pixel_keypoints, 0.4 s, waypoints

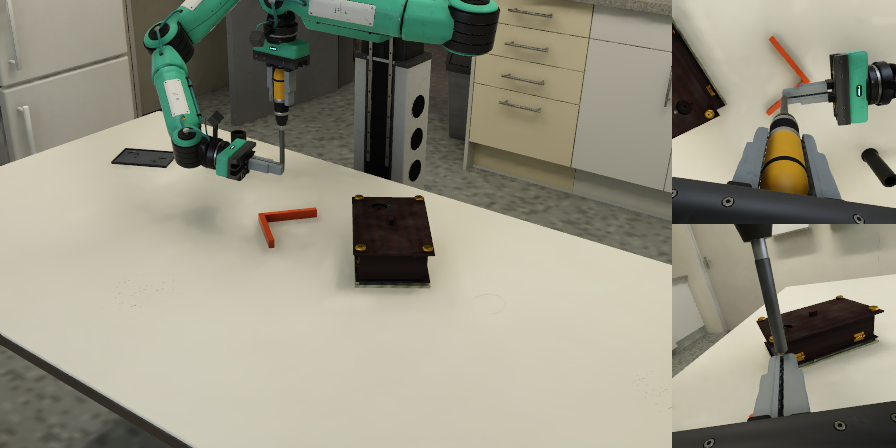R -124 -119 1831, 95 23 -21, -29 43 -85, 2. L -111 -261 1755, -2 89 46, -80 -29 53, 30. Base. Camera 860, 1 -89 -45

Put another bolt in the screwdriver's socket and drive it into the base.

R390397499443412498441417501 L444228502438311500452316503 B500500500
